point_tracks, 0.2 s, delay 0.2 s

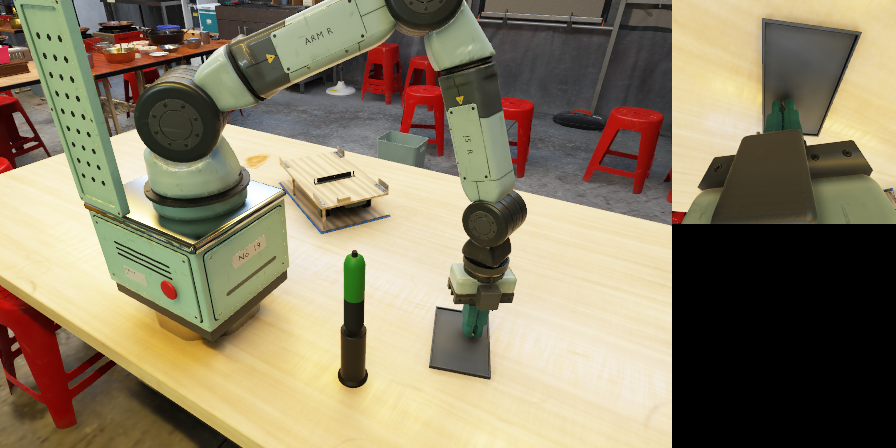R 238 180 787, 1 86 52, -100 2 -2, 6. Camera 579, -1 -86 -51
0: (482.4, 270.8, 0.725)
1: (478.7, 325.7, 0.788)
2: (464.0, 326.1, 0.787)

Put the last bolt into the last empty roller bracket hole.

0: (482.1, 272.3, 0.727)
1: (482.7, 326.8, 0.789)
2: (459.5, 327.5, 0.789)
